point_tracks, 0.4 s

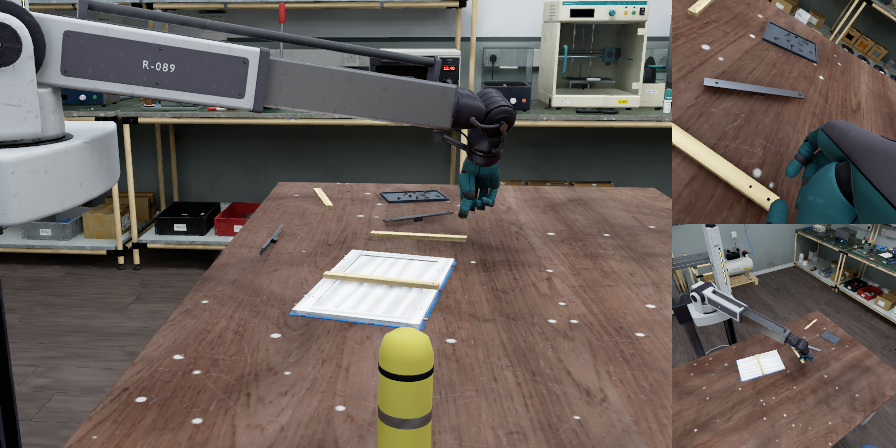R 245 -7 1430, -18 98 8, 18 -4 98, 10, tips 18 27 104, 17 68 105, 6 36 87, -8 31 78, -18 32 70. Base. Camera 1165, 0 -97 -26
0: (473.3, 158.1, 1.421)
1: (461.4, 219.5, 1.415)
2: (461.5, 219.0, 1.445)
3: (0.018, 0.027, 0.104)
4: (0.017, 0.068, 0.105)
5: (0.006, 0.036, 0.087)
6: (-0.008, 0.031, 0.078)
7: (-0.018, 0.032, 0.070)
base: (0.000, 0.000, 0.000)

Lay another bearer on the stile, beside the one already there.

0: (462.5, 153.8, 1.418)
1: (452.4, 215.9, 1.418)
2: (452.9, 214.6, 1.447)
4: (0.018, 0.068, 0.105)
6: (-0.009, 0.032, 0.078)
7: (-0.018, 0.032, 0.071)
